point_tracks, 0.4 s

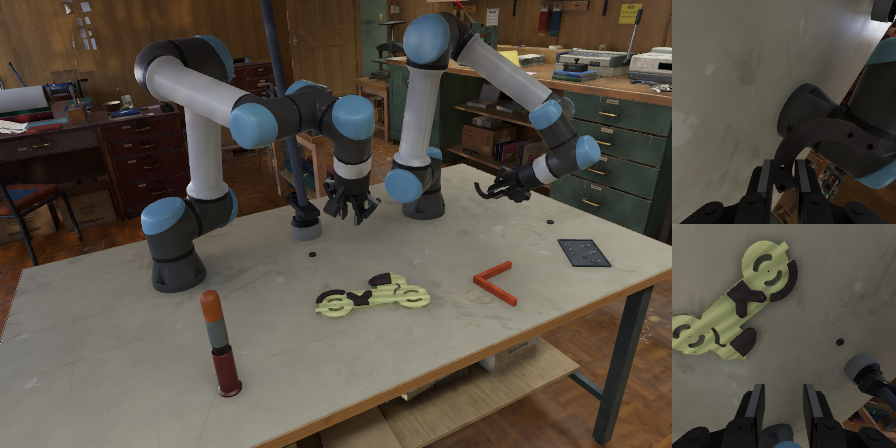R 34 -24 1041, 1 62 78, -86 -40 33, 30. L 484 -100 1371, -53 30 79, -70 -68 -21, 16. Camera 1445, -7 -90 -44
0: (351.1, 175.5, 0.947)
1: (359.6, 216.9, 1.033)
2: (340.6, 208.3, 1.049)
10: (531.1, 174.4, 1.276)
11: (492.4, 185.6, 1.367)
12: (500.1, 194.0, 1.375)

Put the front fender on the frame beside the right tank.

0: (343.5, 158.0, 0.997)
1: (367.8, 202.5, 1.051)
2: (347.3, 205.3, 1.067)
10: (524.0, 190.6, 1.225)
11: (480.5, 190.8, 1.303)
12: (483.0, 195.6, 1.314)
